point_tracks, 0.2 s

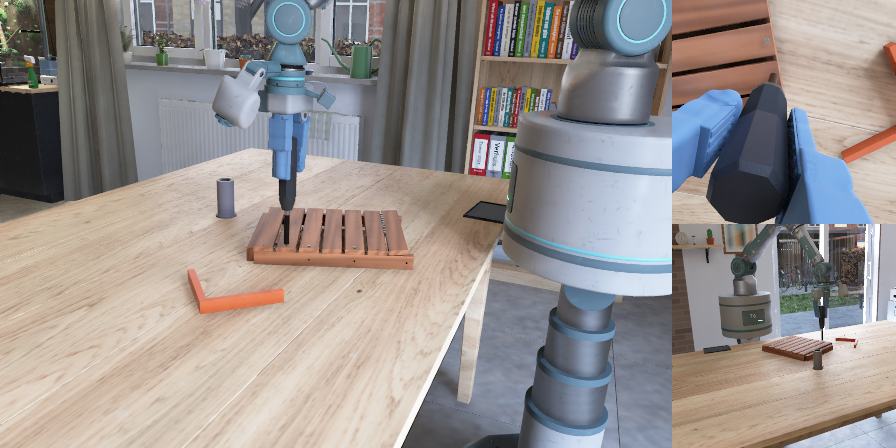R -92 -92 977, -6 94 32, -45 26 -85, 29. Base. Camera 405, 3 -95 -32
0: (284.1, 100.2, 0.938)
1: (289.3, 167.8, 0.998)
2: (274.2, 172.9, 0.956)
base: (0.000, 0.000, 0.000)

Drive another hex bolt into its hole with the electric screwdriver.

0: (284.7, 103.4, 0.939)
1: (285.4, 172.2, 0.987)
2: (279.2, 174.3, 0.970)
